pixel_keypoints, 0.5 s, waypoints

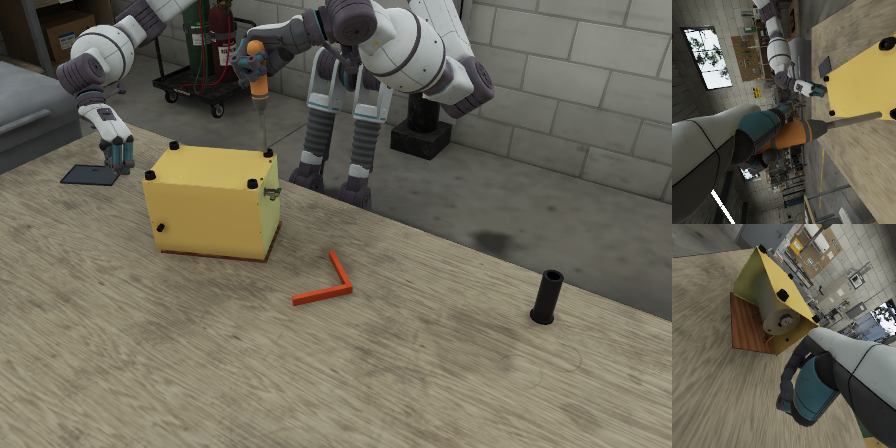R -530 -121 1418, -7 92 37, 70 31 -64, 0, tips 24 50 133, 28 65 135, 9 55 84. L -192 -256 1069, -65 73 -24, 71 45 -55, 0, tips 85 -117 98, 31 -39 87, 7 -40 73. Base. Camera 856, 0 -81 -58

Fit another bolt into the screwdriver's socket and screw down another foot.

R278327533273399489280398493t501503499i501498499m500500500 L439226499399292500392287500t498500501i500499494m500495497 B500500500
